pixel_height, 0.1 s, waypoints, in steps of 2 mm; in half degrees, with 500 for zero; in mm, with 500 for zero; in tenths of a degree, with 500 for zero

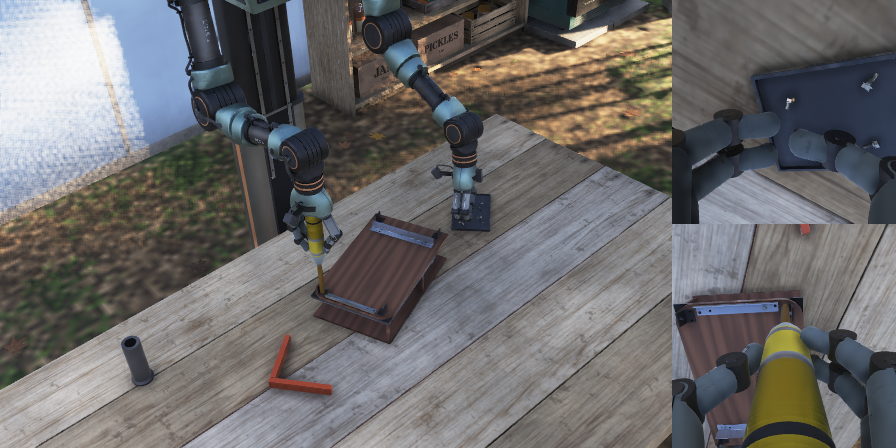R -122 1032 1214, 0 100 1, -87 0 50, 24, tips 0 -21 144, 12 19 146, -12 21 146. L 230 1223 1509, 3 98 -18, 40 15 90, 6, tips 0 12 129, 12 -11 131, -12 -11 130. Base. Camera 2012, -5 63 78, 100 8 0

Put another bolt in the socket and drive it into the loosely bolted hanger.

R316245487500500500486t500500500i500499500m500500501 L466216394500500500501t500501500i500500500m500500500 B499500500
